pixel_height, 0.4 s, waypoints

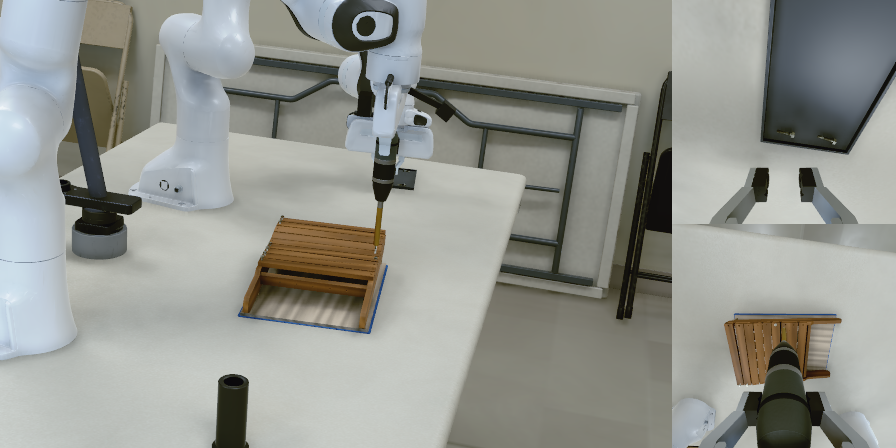R 121 472 1722, 0 100 0, -14 0 -99, 37. L 171 704 2353, -4 100 -8, 100 4 3, 25. Camera 751, 3 34 94, 100 -8 0

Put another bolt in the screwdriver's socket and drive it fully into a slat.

R386142280500500500465 L385168039509517495500
